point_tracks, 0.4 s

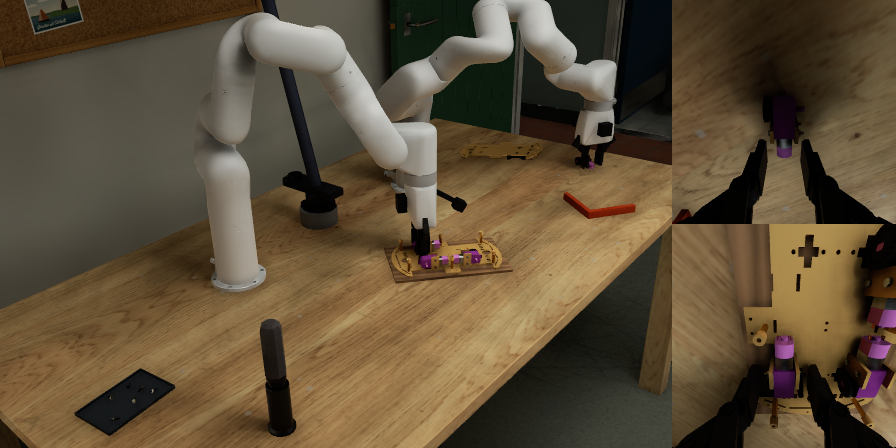R 200 38 1676, 6 90 43, 10 42 -90, 50. L 751 -195 2077, 5 90 43, 97 -16 21, 36. Camera 815, -6 -90 -44
0: (419.2, 192.3, 1.625)
1: (416.4, 232.6, 1.708)
2: (422.6, 245.6, 1.645)
10: (595.7, 117.1, 2.025)
11: (599.8, 155.3, 2.083)
12: (582.7, 157.9, 2.071)

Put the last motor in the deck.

0: (419.2, 192.3, 1.625)
1: (416.4, 232.6, 1.708)
2: (422.7, 245.6, 1.645)
10: (595.3, 120.5, 2.028)
11: (599.4, 158.5, 2.086)
12: (582.4, 161.2, 2.074)
